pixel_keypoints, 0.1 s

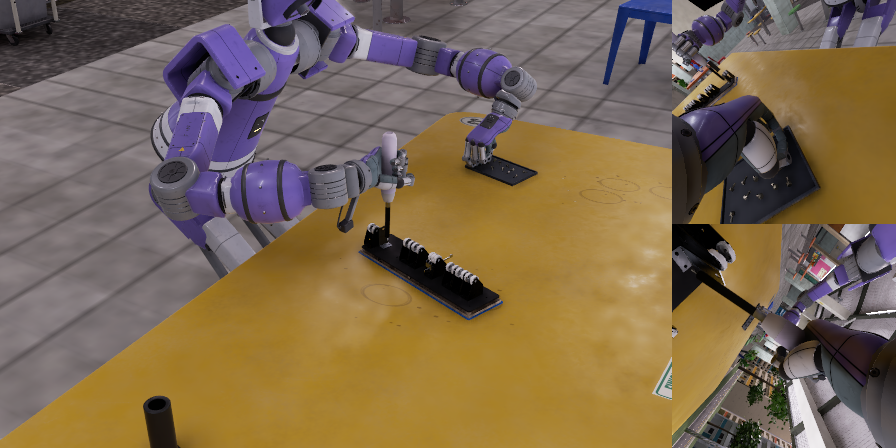R 165 -104 1693, 99 -2 13, -13 -43 89, 0, tips 35 64 102, 20 38 67, 5 37 67, -9 35 61. L 350 -139 2128, 1 89 46, 80 -28 54, 0, tips 18 -41 106, 19 -54 107, 7 -45 63, -10 -43 56. Base. Camera 905, -3 -88 -48

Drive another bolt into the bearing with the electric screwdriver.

R523420500584422500582417500t500501499i501509490m500510492r499509492 L644347501643414501637417501t500498500i501505497m500500500r500500500 B500500500
